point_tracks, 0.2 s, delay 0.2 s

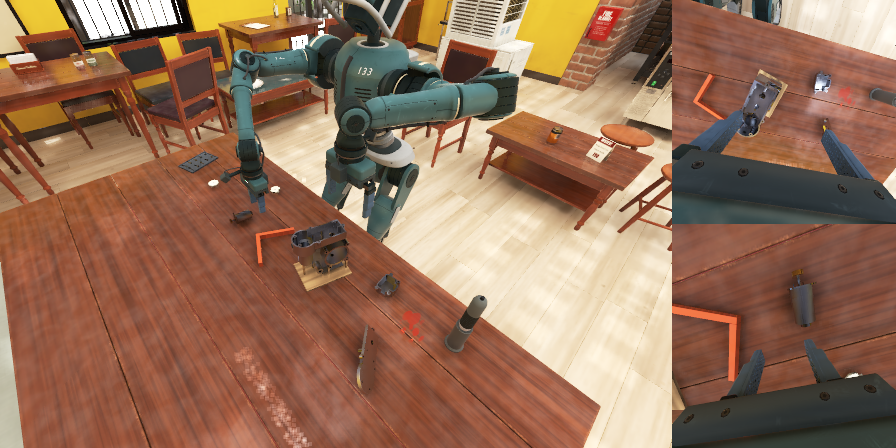R -274 -69 1053, -4 74 68, -61 -55 57, 56. L 30 -58 725, 0 72 70, 67 52 -53, 110. Base. Camera 766, 1 -72 -70
0: (251.7, 174.4, 0.972)
1: (261.9, 209.1, 1.032)
2: (251.8, 197.9, 1.075)
10: (349.4, 155.4, 0.641)
11: (367.2, 212.5, 0.690)
12: (329.6, 186.8, 0.759)
base: (0.000, 0.000, 0.000)

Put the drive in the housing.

0: (251.8, 174.4, 0.972)
1: (262.0, 209.1, 1.032)
2: (251.8, 197.8, 1.075)
10: (349.5, 155.5, 0.641)
11: (367.3, 212.5, 0.690)
12: (329.7, 186.8, 0.759)
base: (0.038, -0.039, 0.000)
